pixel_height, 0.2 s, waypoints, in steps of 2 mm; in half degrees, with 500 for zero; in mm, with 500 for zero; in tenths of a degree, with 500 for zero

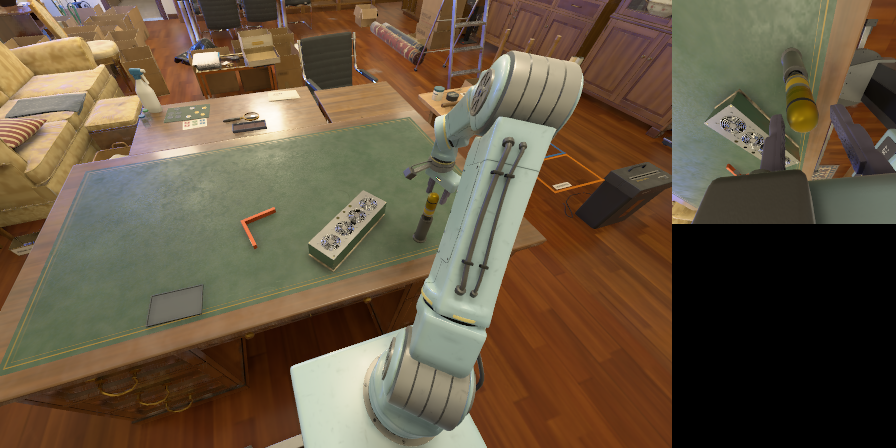R 284 553 601, 0 100 -1, 50 -1 -86, 44. Base. Camera 1523, 0 76 65, 100 0 0

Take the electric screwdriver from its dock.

R427197470 B500500500
